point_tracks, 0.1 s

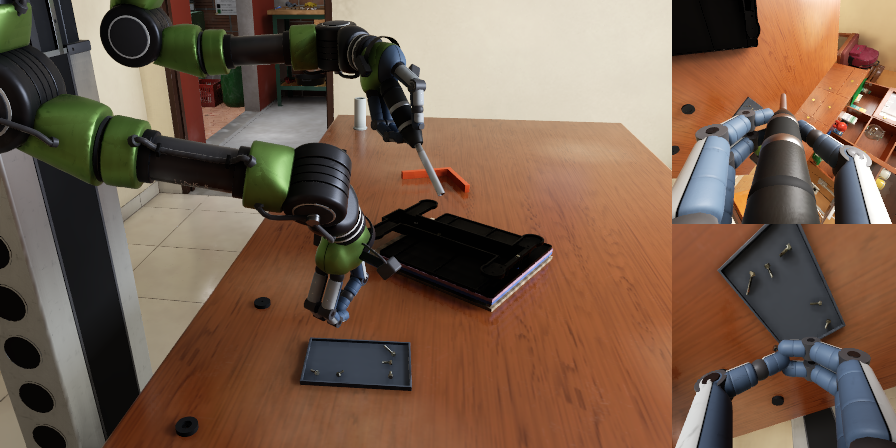R 2 130 788, -8 88 46, -57 34 -75, 0, tips 0 -3 128, 12 3 130, -12 4 130. L 111 -145 847, 34 88 -32, 46 -46 -76, 20, tips 0 19 145, 12 -19 146, -12 -16 145. Base. Camera 511, -2 -91 -42
0: (343.8, 241.2, 0.733)
1: (340.6, 311.7, 0.796)
2: (332.6, 318.3, 0.781)
3: (0.000, -0.003, 0.128)
4: (0.012, 0.003, 0.130)
5: (-0.012, 0.004, 0.130)
10: (378.9, 64.6, 0.886)
11: (415.5, 119.5, 0.832)
12: (400.9, 134.8, 0.862)
13: (0.000, 0.019, 0.145)
14: (0.012, -0.019, 0.146)
15: (-0.012, -0.016, 0.145)
base: (0.000, 0.000, 0.000)

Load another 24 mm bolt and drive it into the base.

0: (346.9, 231.4, 0.729)
1: (357.0, 300.7, 0.795)
2: (353.3, 309.4, 0.779)
3: (0.000, -0.002, 0.128)
4: (0.012, 0.002, 0.129)
5: (-0.012, 0.002, 0.129)
10: (378.8, 64.1, 0.885)
11: (412.7, 122.0, 0.838)
12: (403.5, 131.6, 0.857)
13: (0.000, -0.013, 0.129)
14: (0.012, 0.008, 0.133)
15: (-0.012, 0.006, 0.135)
